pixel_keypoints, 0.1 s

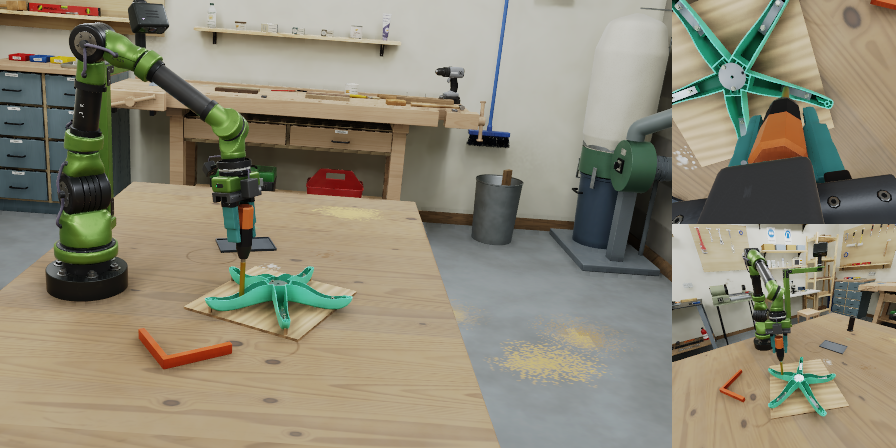R -193 20 1413, 7 98 21, -56 21 -80, 36. Camera 626, 7 -95 -30

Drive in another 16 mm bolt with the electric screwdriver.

R399427500412510497398517503
